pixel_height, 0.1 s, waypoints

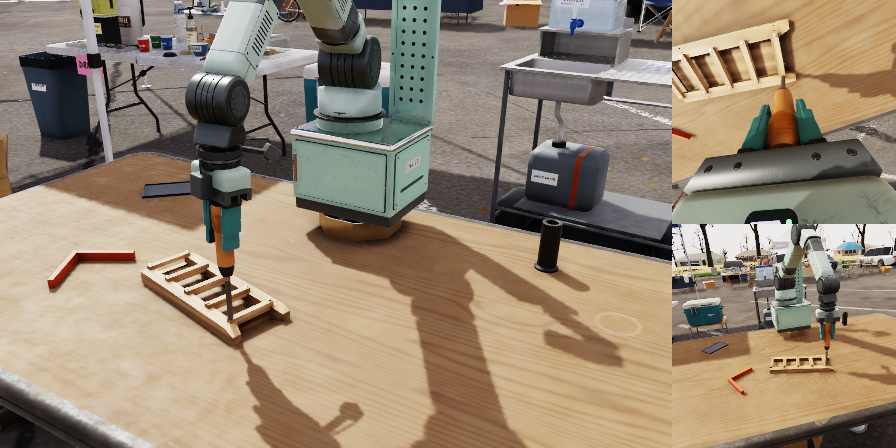R -183 432 929, -4 100 -4, 69 0 -72, 34. Camera 616, 0 40 92, 100 0 0

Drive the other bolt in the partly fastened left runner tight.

R222240180500501499466
